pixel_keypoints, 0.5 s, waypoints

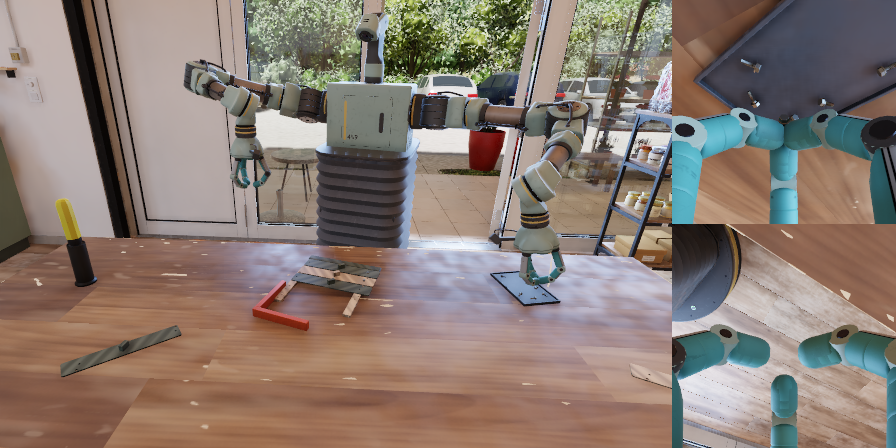R -260 -112 1135, -2 92 38, -100 -3 1, 21, tips 0 -19 133, 16 9 132, -16 10 133. L 490 142 916, 19 94 27, -2 -27 96, 0, tips 0 8 133, 7 -4 134, -7 -4 134. Base. Camera 511, 2 -92 -38

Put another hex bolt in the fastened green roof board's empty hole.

R411383500421443500404443500t500500500i500500500m499499500 L615500527614564531617569532t500497499i496502498m504502498 B500500500
